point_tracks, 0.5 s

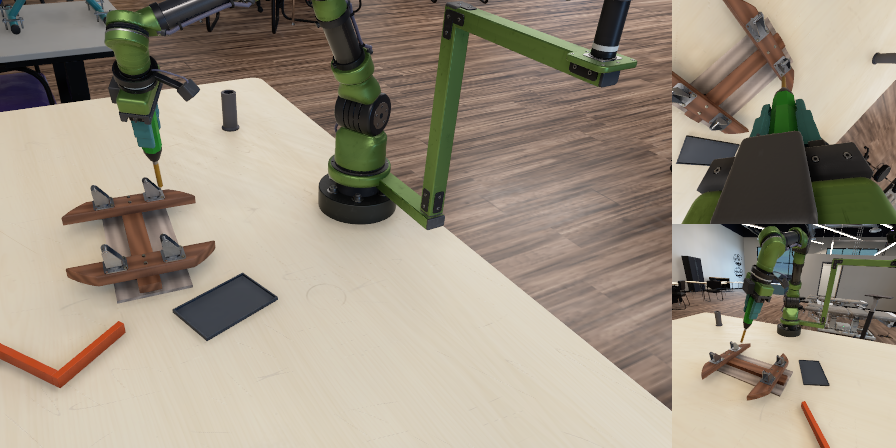R -332 -163 1080, -11 55 83, 6 -83 56, 33. Camera 674, 3 -84 -54
0: (137.1, 80.8, 0.980)
1: (144.4, 142.4, 1.065)
2: (151.2, 119.9, 1.095)

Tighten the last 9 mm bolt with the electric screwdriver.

0: (135.5, 45.6, 1.074)
1: (144.4, 110.2, 1.137)
2: (147.4, 105.6, 1.154)
